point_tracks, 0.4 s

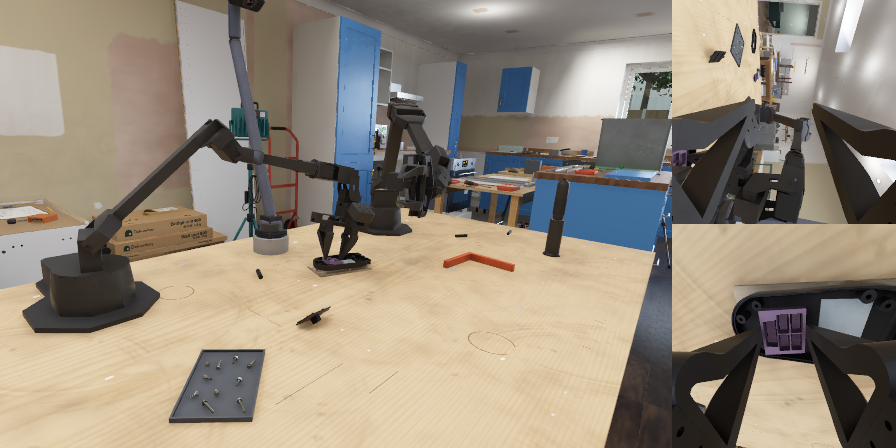R -5 81 972, -18 98 4, 86 14 49, 37. L 144 -78 880, -66 15 -73, 4 -97 -24, 52. Camera 337, 4 -97 -23
0: (341.5, 208.3, 0.967)
1: (322.8, 254.4, 0.958)
2: (342.6, 256.7, 0.986)
10: (424.6, 184.4, 0.968)
11: (399.7, 172.7, 0.871)
12: (397.3, 204.4, 0.888)

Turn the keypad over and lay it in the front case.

0: (341.5, 208.3, 0.968)
1: (323.4, 254.5, 0.961)
2: (342.1, 256.4, 0.987)
10: (424.6, 184.4, 0.968)
11: (399.7, 172.6, 0.871)
12: (397.3, 204.5, 0.888)
